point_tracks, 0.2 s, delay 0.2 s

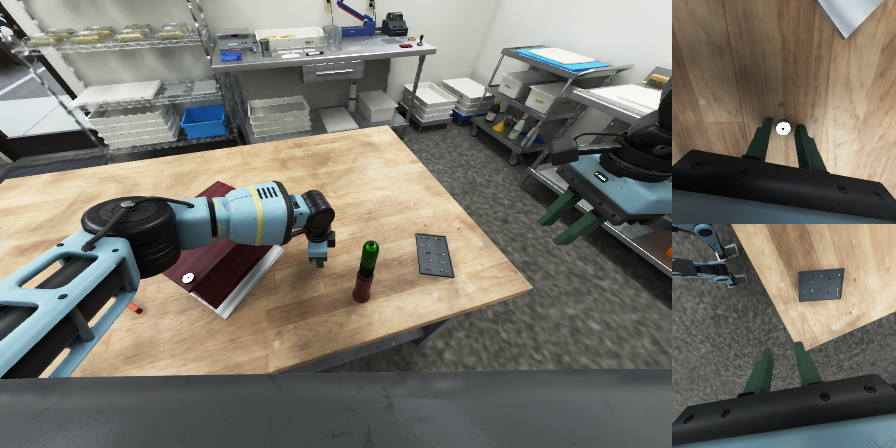R 367 7 371, 0 65 76, -2 -76 65, 30. L -47 102 670, 0 64 77, -2 -77 64, 32. Base. Camera 1351, 0 -64 -77
0: (628.7, 166.8, 0.280)
1: (566.7, 239.7, 0.355)
2: (546.6, 216.2, 0.388)
10: (317.0, 232.6, 0.578)
11: (319.6, 249.8, 0.687)
12: (319.2, 264.8, 0.654)
base: (0.000, 0.000, 0.000)

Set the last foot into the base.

0: (628.6, 166.7, 0.280)
1: (566.6, 239.7, 0.355)
2: (546.6, 216.2, 0.388)
10: (317.0, 232.7, 0.578)
11: (319.5, 254.2, 0.677)
12: (319.3, 260.0, 0.664)
